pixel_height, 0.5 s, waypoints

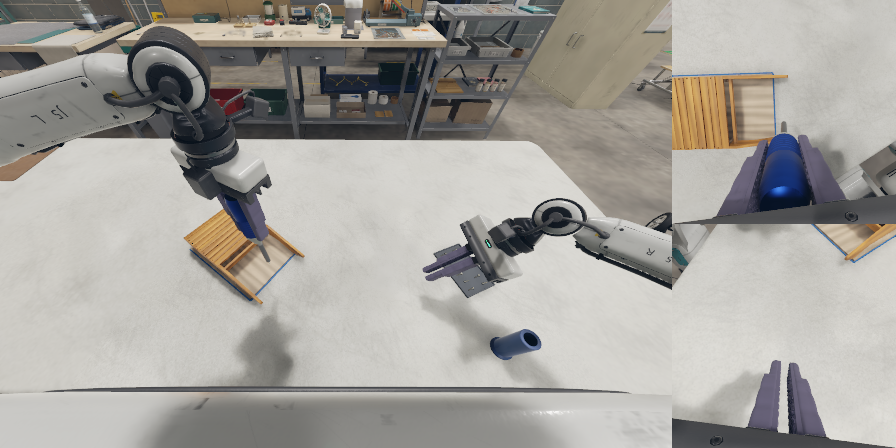R 231 504 242, -55 83 1, -13 -9 99, 9. L -160 341 256, 0 100 0, 88 0 -48, 37. Base. Head 0 52. Camera 597, 0 79 62, 100 0 0

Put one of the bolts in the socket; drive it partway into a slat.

R473270069506486438501 L187223238500454500463 B500500500 E500501
